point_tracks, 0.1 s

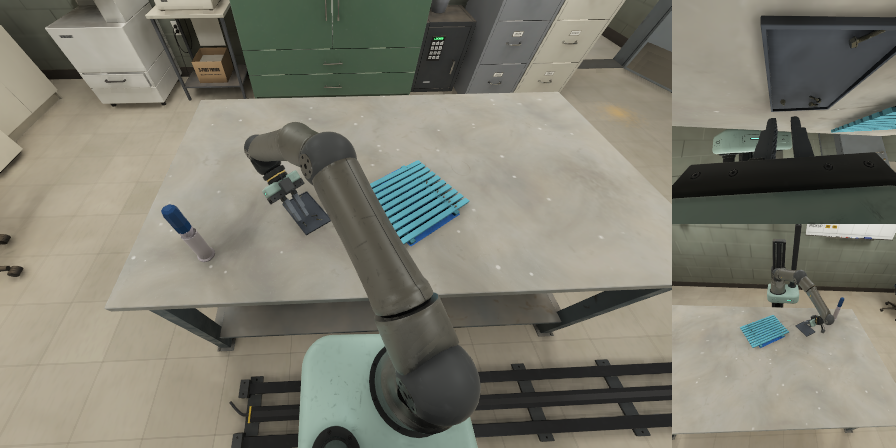R -104 -27 786, 52 83 20, 74 -55 39, 17. Base. Camera 671, 0 -57 -82
0: (277.9, 179.4, 0.762)
1: (295.3, 217.3, 0.779)
2: (305.0, 210.7, 0.793)
base: (0.000, 0.000, 0.000)

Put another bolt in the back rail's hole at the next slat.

0: (278.2, 181.6, 0.767)
1: (296.7, 218.5, 0.786)
2: (304.5, 213.1, 0.797)
